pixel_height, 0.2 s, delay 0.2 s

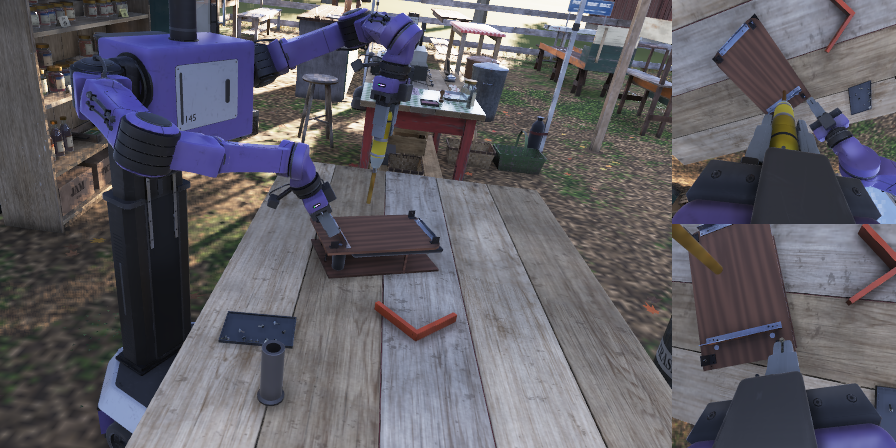R 45 553 1078, 49 85 18, 23 7 -97, 2. L 141 323 1152, -5 100 -3, -54 -5 -84, 34. Base. Camera 685, 4 45 89, 100 -10 0

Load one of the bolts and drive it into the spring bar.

R358216131504480475498 L404130351486500526467 B500500500
